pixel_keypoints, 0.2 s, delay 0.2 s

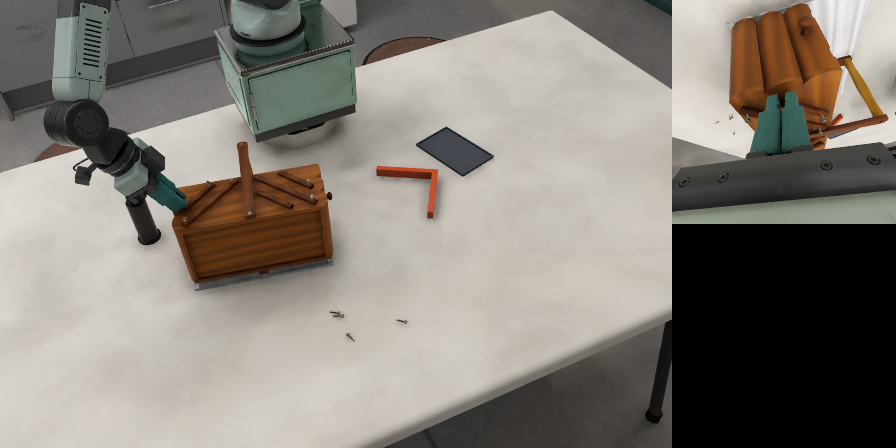R -282 -41 1127, 50 50 71, -18 -74 65, 6. Camera 920, -8 -71 -70

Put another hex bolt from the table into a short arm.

R291408503340472504340460501
